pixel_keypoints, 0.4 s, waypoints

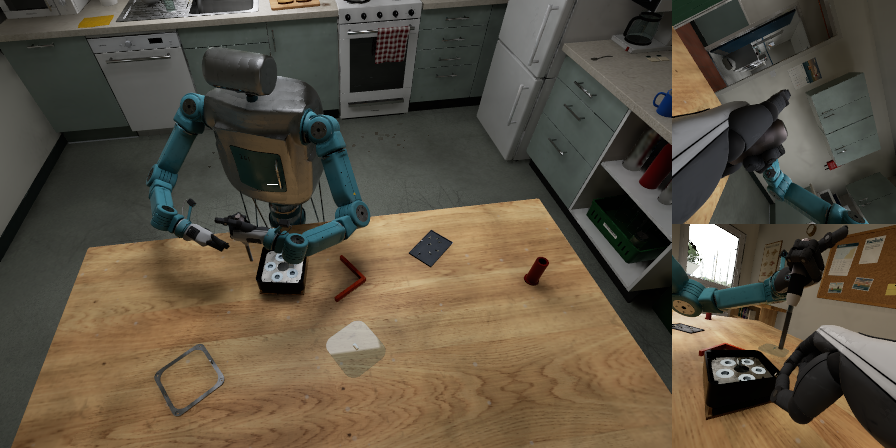R -360 76 1289, 68 44 59, 55 23 -80, 0, tips 18 41 106, 19 54 107, 6 45 63. L -304 -46 1132, -50 -81 31, 87 -45 21, 0, tips 65 -96 78, 20 -30 72, 5 -30 63. Base. Camera 1902, -3 -67 -75

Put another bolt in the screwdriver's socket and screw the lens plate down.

R353520498389532488390536487t503515490i504485488m500500500 L413526499399473500392478500t500501501i501498493m501496495 B500500500
